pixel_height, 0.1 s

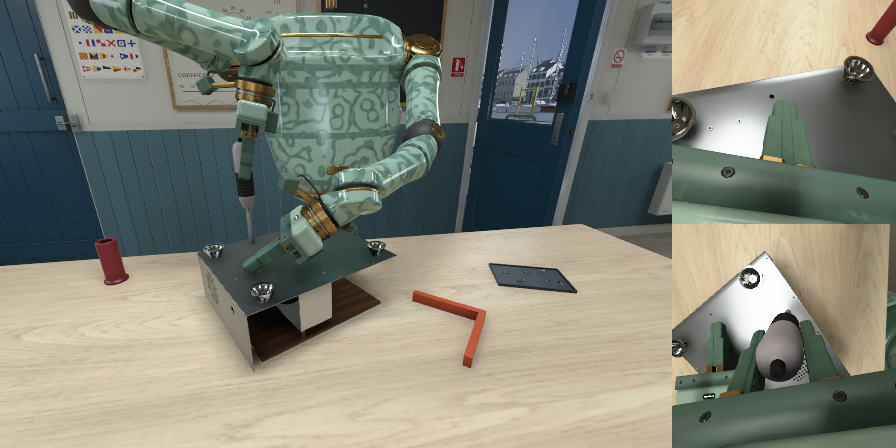R -171 110 585, -22 97 -6, -23 1 97, 31. L -141 244 463, -83 54 -14, -16 1 99, 0. Base. Camera 364, 0 35 94, 100 1 0

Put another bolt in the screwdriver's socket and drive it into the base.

R243172251499500499490 L254273103501500496500 B500500500
